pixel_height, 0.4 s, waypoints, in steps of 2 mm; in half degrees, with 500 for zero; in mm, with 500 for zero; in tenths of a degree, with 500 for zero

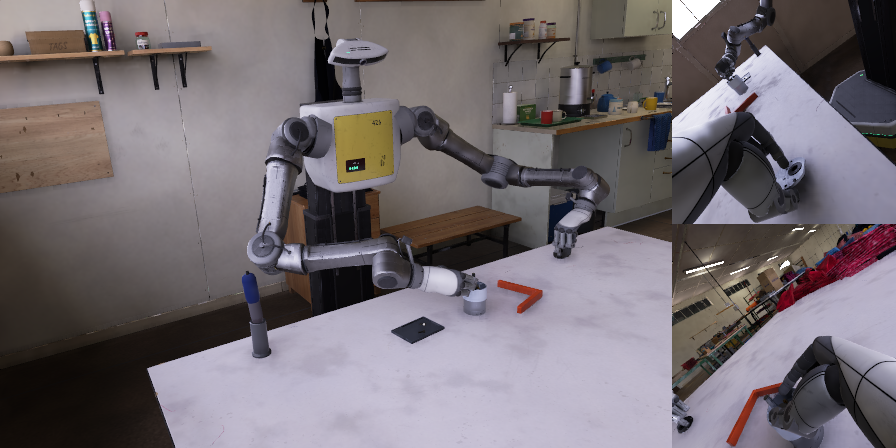R 313 568 1277, 67 36 64, 69 1 -73, 9, tips 16 33 134, 16 68 135, 7 47 80, -11 43 71. L 718 648 1627, -4 100 -2, 85 4 53, 16, tips 15 -28 133, 17 -71 134, 7 -47 74, -11 -44 65. Base. Camera 1427, -2 29 96, 100 7 0

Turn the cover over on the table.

R467278429500500500501t500500500i500500500m500500500r500501500 L563249392500500500498t499499501i500503500m500500497r500499498 B500500500
